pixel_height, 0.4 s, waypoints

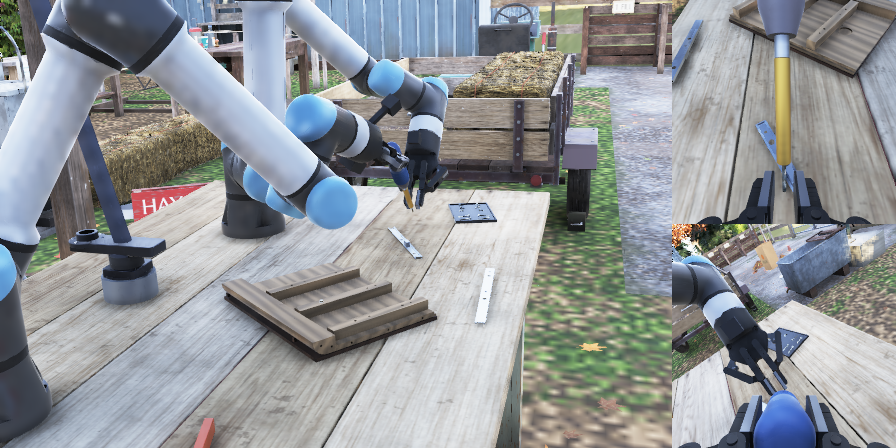R 93 297 1380, 52 40 75, 63 42 -66, 32. L 148 425 1543, -23 71 -67, -94 1 33, 14. Camera 524, -1 30 96, 100 5 0

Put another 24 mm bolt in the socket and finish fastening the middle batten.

R384142259485500504490 L435181118515539479494
